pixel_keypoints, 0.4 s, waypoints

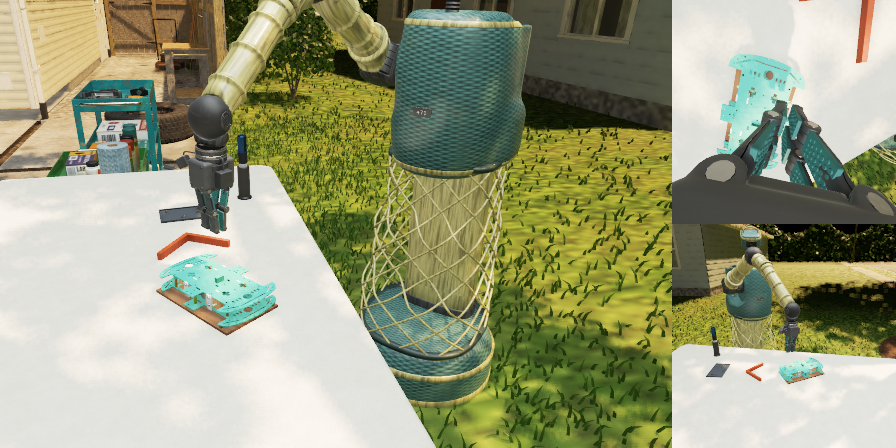R -267 -4 1112, -7 90 43, 64 -29 71, 6. Base. Camera 599, 3 -92 -40

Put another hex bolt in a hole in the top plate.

R377441514375519516383515511 B500500500
